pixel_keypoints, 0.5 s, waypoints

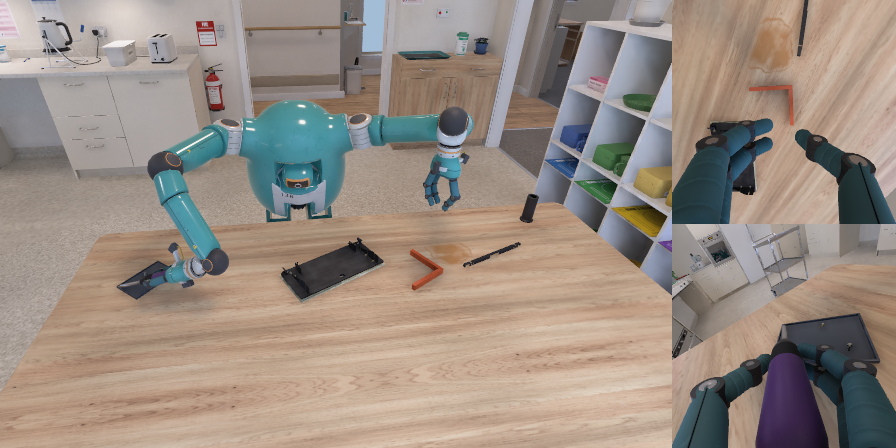R -531 162 1153, -89 26 38, 32 -26 91, 24, tips 0 -20 144, 12 22 145, -12 20 146. L 293 -60 1120, 0 84 55, 53 47 -71, 24, tips 0 21 145, 12 -20 147, -12 -20 147. Base. Camera 1586, 0 -84 -55

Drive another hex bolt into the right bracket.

R352568494318584500325578489t500526488i500477491m500479492 L609407500609472497596461502t500501500i500500500m500499500 B500500500
